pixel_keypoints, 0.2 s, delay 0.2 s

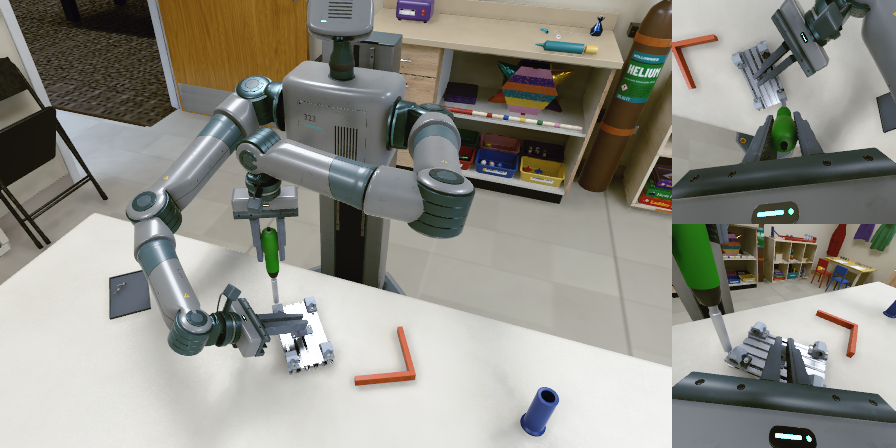R -83 223 1044, 75 7 66, 53 53 -66, 10. L -143 66 1014, -1 78 63, -100 5 -8, 36. Base. Camera 889, 1 -78 -63

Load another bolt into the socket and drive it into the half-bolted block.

R417651502459638505467654500 L431482502425547503445545502 B500500500
